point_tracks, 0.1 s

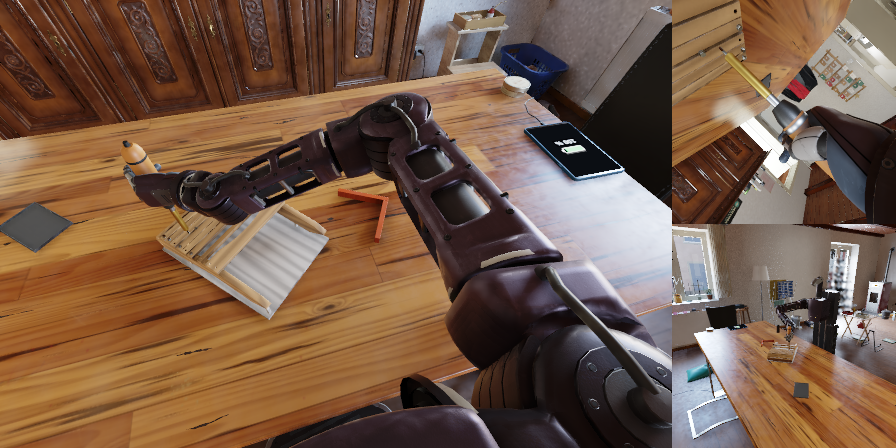R -326 -96 541, -46 -65 61, -86 49 -13, 0, tips 15 59 94, 17 62 105, 4 36 102, -10 50 101, -23 70 92. Base. Head -24 53. Camera 582, 0 -60 -80
0: (164.7, 211.7, 0.468)
1: (162.9, 168.5, 0.542)
2: (152.7, 173.5, 0.540)
3: (0.015, 0.059, 0.094)
4: (0.017, 0.062, 0.105)
5: (0.004, 0.036, 0.102)
6: (-0.010, 0.050, 0.101)
7: (-0.023, 0.070, 0.092)
base: (0.000, 0.000, 0.000)
head: (-0.419, 0.926)

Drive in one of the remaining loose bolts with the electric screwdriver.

0: (161.0, 218.9, 0.456)
1: (159.8, 173.9, 0.530)
2: (149.3, 179.1, 0.528)
3: (0.018, 0.075, 0.080)
4: (0.016, 0.050, 0.103)
5: (0.004, 0.033, 0.101)
